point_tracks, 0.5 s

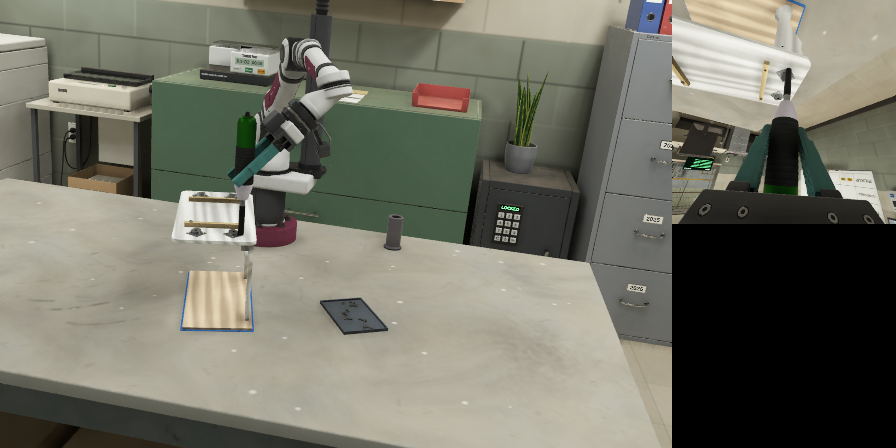R -180 -87 1345, -73 68 -2, 33 33 -88, 35. Camera 669, 9 -94 -32
0: (284.4, 130.7, 1.347)
1: (233.1, 171.2, 1.369)
2: (239.5, 179.6, 1.320)

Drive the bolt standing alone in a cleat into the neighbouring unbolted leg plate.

0: (283.4, 114.3, 1.339)
1: (232.4, 156.0, 1.357)
2: (237.7, 162.4, 1.317)
